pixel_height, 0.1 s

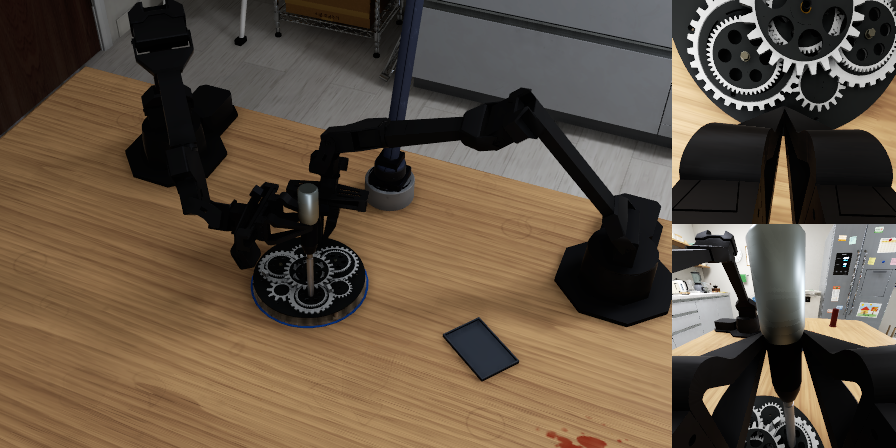R -61 1041 1124, 96 -4 -28, -28 -8 -96, 29. L -42 1195 1247, -11 96 -26, -98 -7 16, 0. Camera 1231, -1 68 73, 100 1 0

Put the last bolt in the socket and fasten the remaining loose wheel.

R309224190501500502489 L322238036
